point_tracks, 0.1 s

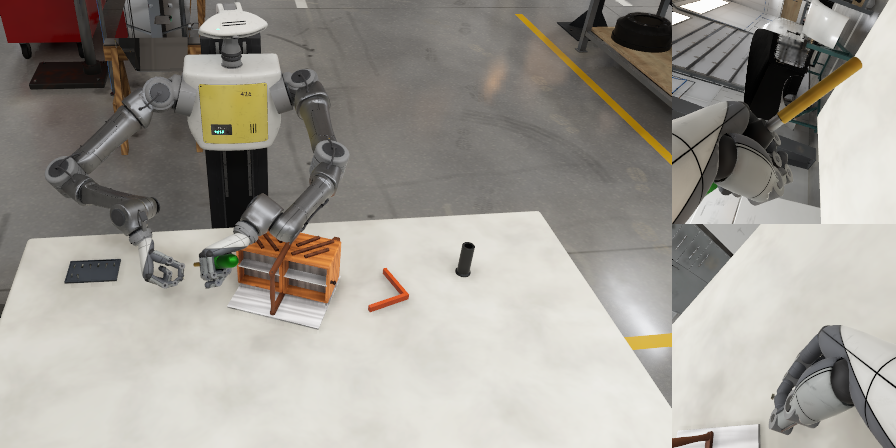R -426 149 1811, 89 40 21, -34 90 -29, 0, tips 19 45 122, 20 56 124, 7 47 75, -11 45 66. L -296 161 1586, -6 99 -12, 85 12 52, 0, tips 22 -64 115, 22 -41 73, 6 -39 73, -10 -36 67. Base. Camera 1333, 5 -80 -60
0: (139.4, 260.0, 1.786)
1: (182.2, 273.7, 1.814)
2: (179.3, 280.3, 1.808)
3: (0.019, 0.045, 0.122)
4: (0.020, 0.056, 0.124)
5: (0.007, 0.047, 0.075)
6: (-0.011, 0.045, 0.066)
10: (216.8, 240.3, 1.600)
11: (216.4, 289.9, 1.591)
12: (208.6, 289.4, 1.581)
13: (0.022, -0.064, 0.115)
14: (0.022, -0.041, 0.073)
15: (0.006, -0.039, 0.073)
16: (-0.010, -0.036, 0.067)
base: (0.000, 0.000, 0.000)

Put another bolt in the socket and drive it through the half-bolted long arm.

0: (139.4, 259.8, 1.786)
1: (182.3, 273.5, 1.814)
2: (179.3, 280.2, 1.808)
3: (0.019, 0.048, 0.121)
4: (0.020, 0.053, 0.122)
5: (0.007, 0.047, 0.074)
10: (216.7, 239.9, 1.599)
11: (216.4, 289.5, 1.591)
12: (208.6, 289.0, 1.580)
13: (0.025, -0.071, 0.110)
14: (0.022, -0.049, 0.060)
15: (0.007, -0.048, 0.062)
16: (-0.012, -0.046, 0.058)
